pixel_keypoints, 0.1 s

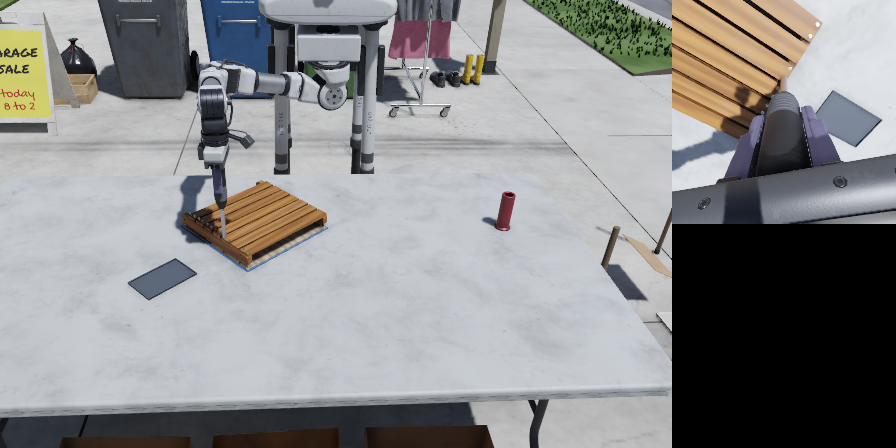R -301 -102 1519, -3 84 54, 2 54 -84, 34. Base. Camera 1727, 2 -84 -54

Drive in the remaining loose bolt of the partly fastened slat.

R380379501385437498382448505 B500500500
